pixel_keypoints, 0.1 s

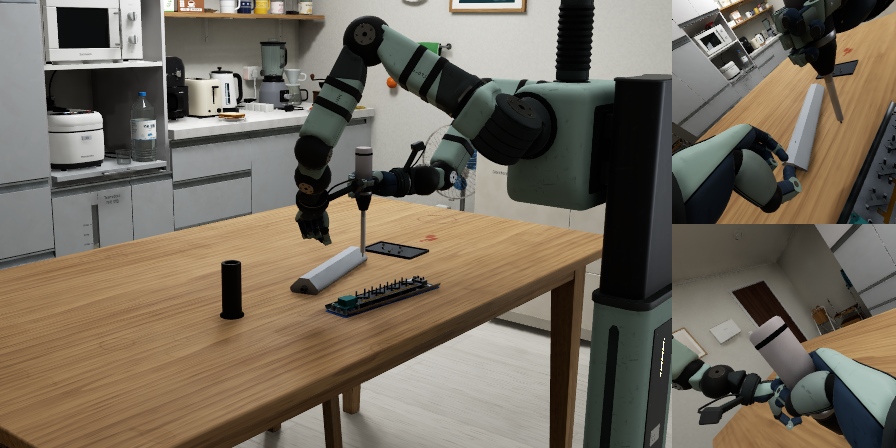R 43 -82 1783, -35 22 -91, -94 -11 34, 0, tips 13 41 100, 18 43 103, 4 30 97, -10 38 100. L -25 43 1774, 27 90 34, 42 21 -88, 2, tips 14 -29 90, 15 -50 92, 6 -36 62, -9 -34 55. Base. Camera 1326, 1 -97 -23

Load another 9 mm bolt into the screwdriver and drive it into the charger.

R538424500524440500515438500t509523487i498477484m500498498r501498499 L471450500490531499485527502t500500500i500500500m500500499r500500500 B483547500
